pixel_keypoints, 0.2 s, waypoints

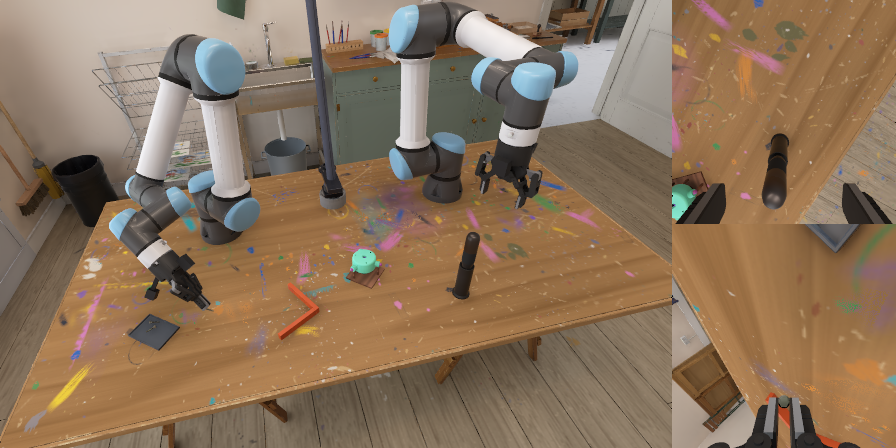R -358 203 999, 66 74 11, -4 -12 99, 8. L 398 -69 907, 6 76 64, 67 45 -59, 82. Camera 853, -6 -77 -63

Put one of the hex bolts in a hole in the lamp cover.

R351553491383603500384602491 L675390500684469500644443500
